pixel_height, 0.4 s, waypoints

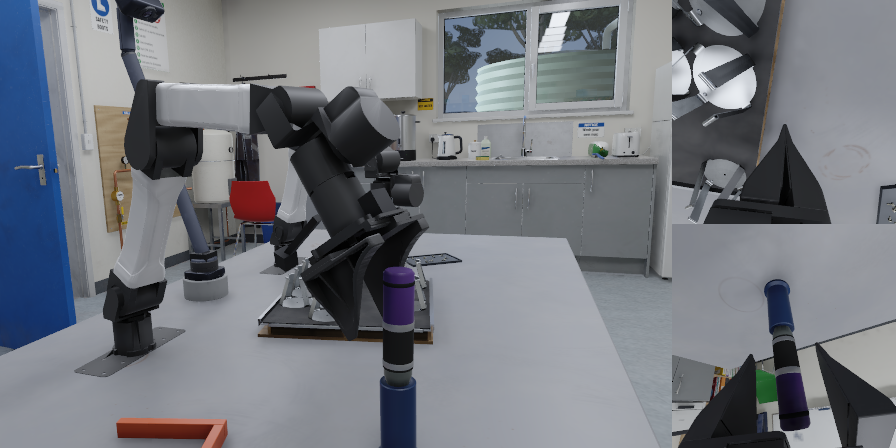R 28 194 524, 44 84 -33, 60 0 80, 68. L 58 290 1137, -2 100 -5, 18 5 98, 0. Camera 344, 0 16 99, 100 3 0

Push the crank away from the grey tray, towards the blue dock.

R366318150 L362270041501500501500
